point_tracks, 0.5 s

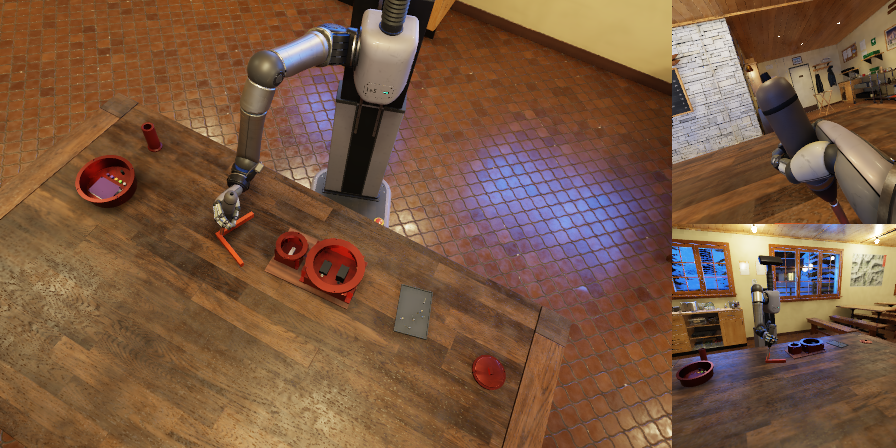R -281 0 1160, 31 94 -16, -85 20 -49, 0, tips 14 39 102, 17 47 104, 4 47 103, -10 46 102. Base. Camera 1168, 10 -51 -85
0: (219.7, 182.4, 1.179)
1: (235.0, 222.3, 1.165)
2: (227.9, 223.8, 1.155)
3: (0.014, 0.039, 0.102)
4: (0.017, 0.047, 0.104)
5: (0.004, 0.047, 0.103)
6: (-0.010, 0.046, 0.102)
base: (0.000, 0.000, 0.000)

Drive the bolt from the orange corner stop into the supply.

0: (216.2, 180.5, 1.188)
1: (219.9, 221.0, 1.151)
2: (212.2, 221.2, 1.147)
3: (0.019, 0.044, 0.100)
4: (0.017, 0.040, 0.102)
